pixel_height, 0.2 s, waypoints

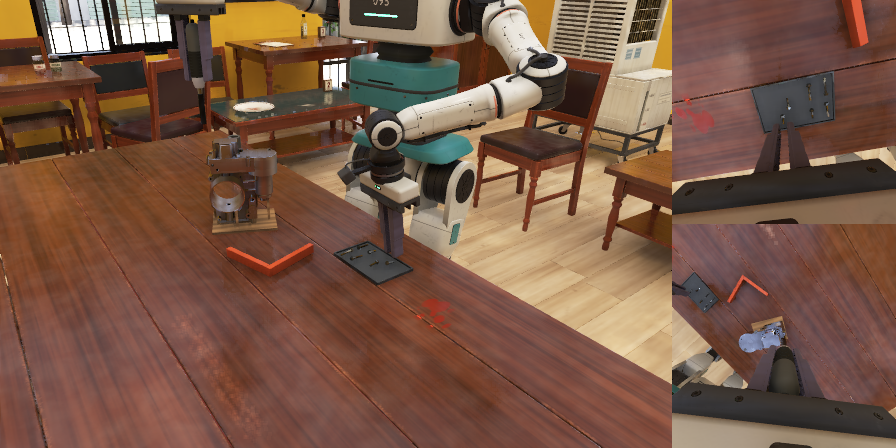R -289 200 1116, 0 100 -1, -98 0 21, 30. L 121 514 932, 13 99 9, -54 0 84, 13. Base. Camera 553, 0 44 90, 100 -1 0

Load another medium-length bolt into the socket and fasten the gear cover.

R197073354500500500470 L393251029500499500500 B500500500
